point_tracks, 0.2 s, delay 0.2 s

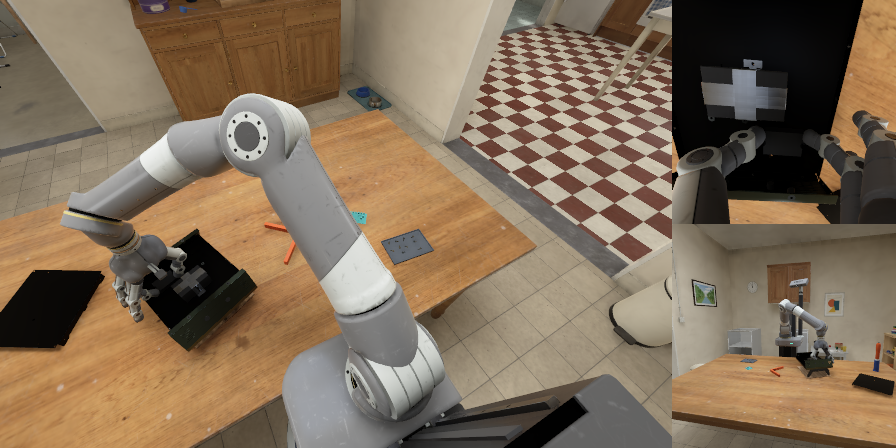R -458 154 744, -1 62 79, -61 62 -50, 48, tips 0 -36 175, 30 95 176, 0 35 178, -30 94 176. Base. Camera 781, 0 -62 -79
0: (140.1, 257.2, 0.650)
1: (175.4, 271.7, 0.761)
2: (152.3, 289.9, 0.728)
3: (0.000, -0.036, 0.175)
4: (0.030, 0.095, 0.176)
5: (0.000, 0.035, 0.178)
6: (-0.030, 0.094, 0.176)
base: (0.000, 0.000, 0.000)

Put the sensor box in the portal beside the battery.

0: (140.8, 257.9, 0.653)
1: (173.5, 274.2, 0.760)
2: (155.5, 288.4, 0.734)
3: (0.000, -0.023, 0.171)
5: (0.000, 0.014, 0.172)
